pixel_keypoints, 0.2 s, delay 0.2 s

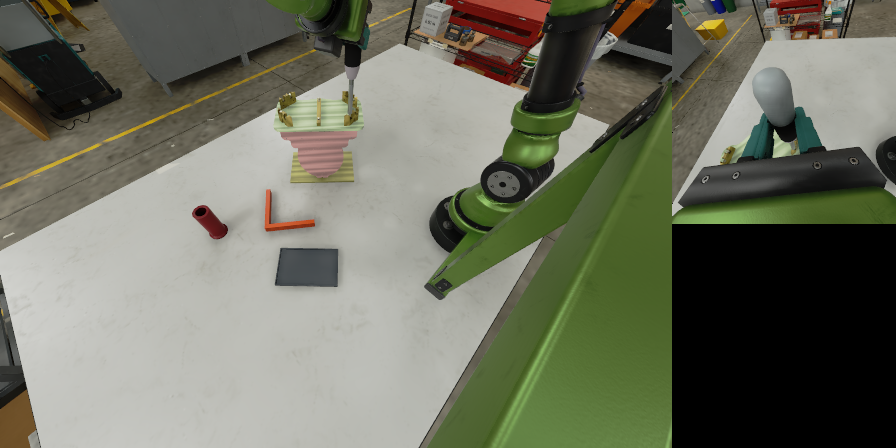R 31 -338 404, 36 -39 85, 91 36 -22, 32. Camera 1291, 0 -51 -86

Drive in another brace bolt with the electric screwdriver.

R490181507505218502526225507
